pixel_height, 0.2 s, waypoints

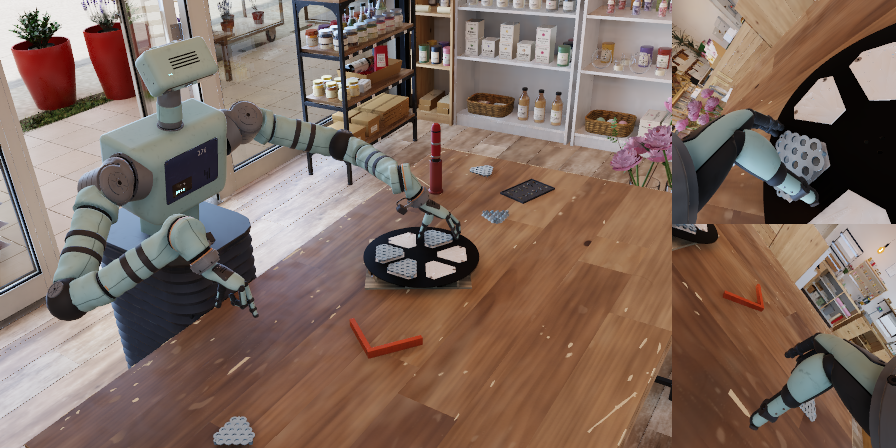R -274 863 1218, 0 100 0, 90 0 -44, 59, tips 13 -11 103, 13 86 105, 5 37 62. L 219 965 1656, 2 100 3, -99 2 11, 81, tips 13 11 103, 18 -89 104, 3 -89 105. Base. Camera 1007, -3 48 88, 100 7 0

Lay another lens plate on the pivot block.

R236308145500500500501t500500500i500504499m500500500 L438233047t500499500i500500500m500500500
